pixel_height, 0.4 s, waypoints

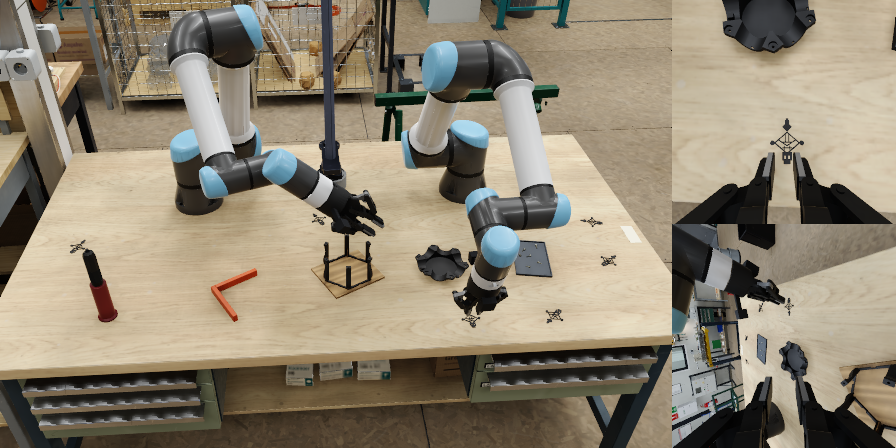R 77 933 1207, 76 65 5, -64 76 -3, 25. L 327 1106 1099, -3 96 30, 99 0 11, 20. Camera 1168, -1 61 79, 100 1 0

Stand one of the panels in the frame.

R371224233500500499500 L474317026500500500500
